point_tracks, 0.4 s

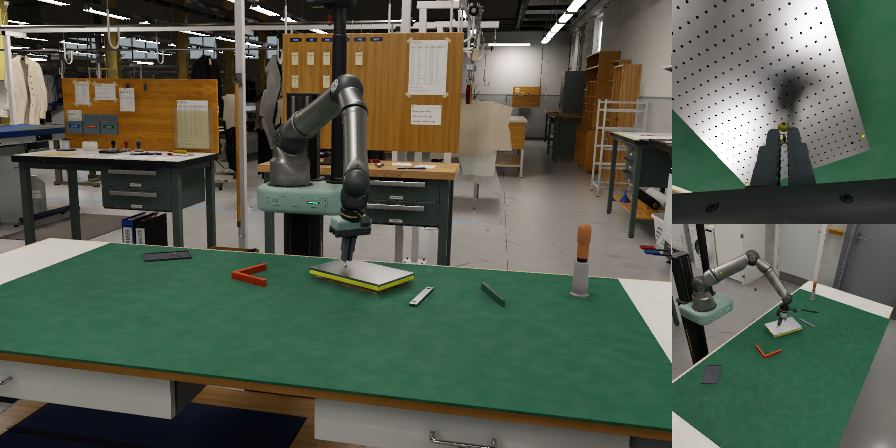R 31 94 1917, -11 92 37, -88 8 -46, 6. Base. Camera 532, 1 -98 -20
0: (350.7, 216.9, 1.873)
1: (349.7, 255.0, 1.923)
2: (341.8, 255.9, 1.911)
base: (0.000, 0.000, 0.000)

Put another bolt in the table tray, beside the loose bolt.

0: (350.8, 218.9, 1.874)
1: (349.0, 257.0, 1.923)
2: (342.9, 257.7, 1.913)
